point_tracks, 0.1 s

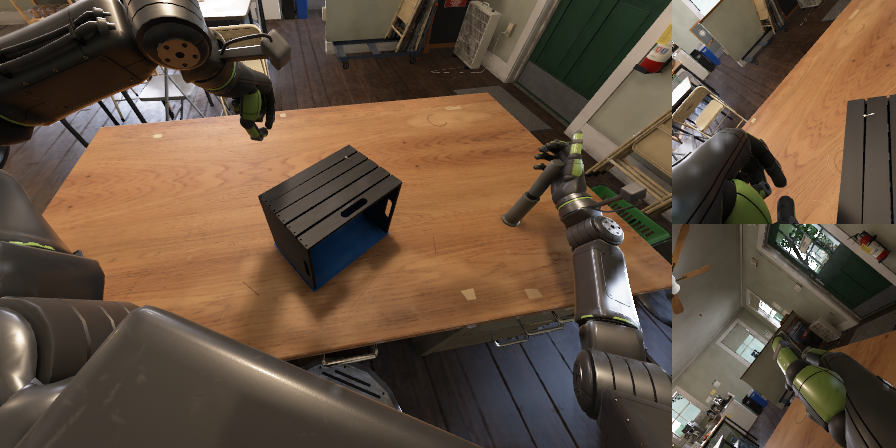R 476 -173 601, -65 -66 38, 76 -57 31, 0, tips 64 96 79, 23 81 105, 5 84 111, -13 78 105, -32 68 91. L -130 -168 466, 2 59 81, -18 80 -57, 2, tips 18 -35 106, 18 -60 108, 6 -44 74, -10 -40 66, -21 -39 59. Base. Camera 594, 0 -59 -81
0: (584.7, 180.7, 0.555)
1: (531.3, 152.8, 0.598)
2: (535.6, 148.8, 0.604)
3: (0.064, 0.096, 0.079)
4: (0.023, 0.081, 0.105)
5: (0.005, 0.084, 0.111)
6: (-0.013, 0.078, 0.105)
7: (-0.032, 0.068, 0.091)
10: (245.4, 60.8, 0.369)
11: (263.1, 136.1, 0.459)
12: (267.2, 129.1, 0.472)
13: (0.018, -0.035, 0.106)
14: (0.018, -0.060, 0.108)
15: (0.006, -0.044, 0.074)
16: (-0.010, -0.040, 0.066)
17: (-0.021, -0.039, 0.059)
base: (0.000, 0.000, 0.000)

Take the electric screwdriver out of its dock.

0: (589.6, 182.1, 0.553)
1: (535.6, 154.0, 0.596)
2: (540.0, 149.9, 0.602)
6: (-0.014, 0.079, 0.105)
10: (245.5, 60.8, 0.369)
11: (263.2, 136.0, 0.459)
12: (267.2, 129.1, 0.472)
13: (0.018, -0.035, 0.107)
14: (0.018, -0.059, 0.108)
